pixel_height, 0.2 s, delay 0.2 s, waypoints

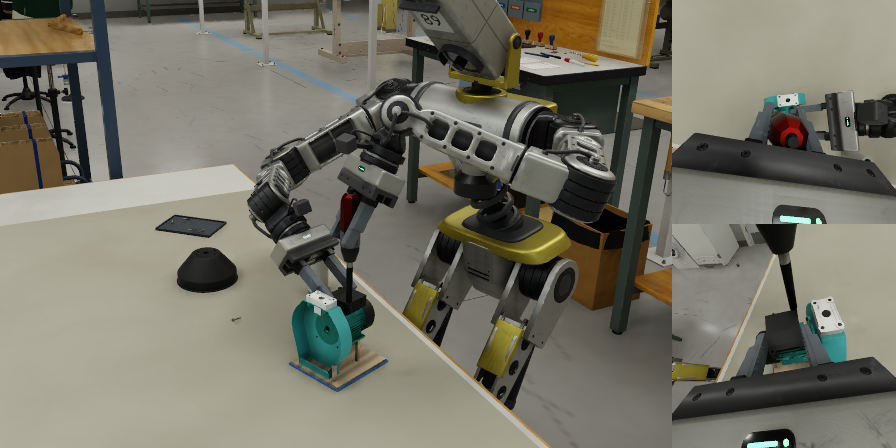R 7 595 1150, 60 54 -59, -70 0 -72, 46. L 16 469 1101, -42 88 -23, -45 1 89, 30. Base. Camera 724, 0 38 93, 100 -1 0

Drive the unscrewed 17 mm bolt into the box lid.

R337290130500500500496 L343237249500500500470 B500500500
